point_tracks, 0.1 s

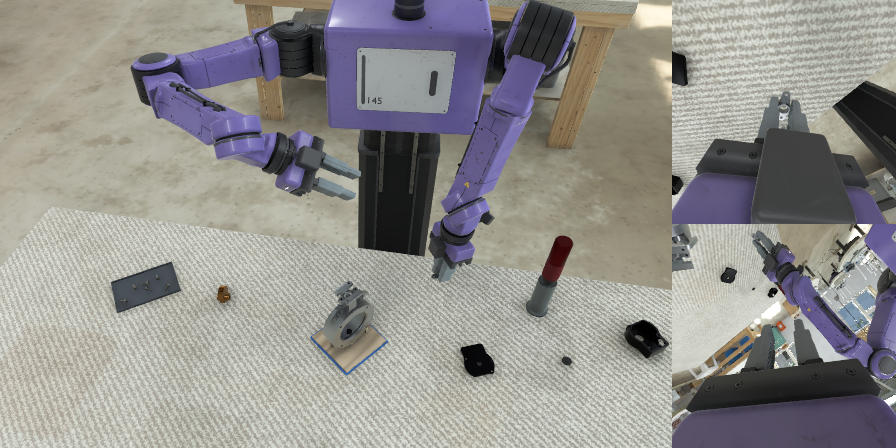R 22 -70 935, 86 32 40, 23 -94 25, 30. L 237 106 1193, -7 68 73, -36 -70 62, 17. Camera 1008, -3 -70 -72
0: (286.5, 157.7, 0.887)
1: (344.5, 196.2, 0.929)
2: (351.0, 170.1, 0.941)
10: (453.5, 234.8, 1.106)
11: (437.1, 264.5, 1.205)
12: (445.1, 276.9, 1.182)

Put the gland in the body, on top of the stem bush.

0: (290.7, 171.6, 0.921)
1: (348.4, 210.2, 0.960)
2: (362.0, 169.3, 0.943)
10: (459.8, 227.9, 1.077)
11: (432.4, 259.5, 1.167)
12: (439.3, 265.7, 1.161)
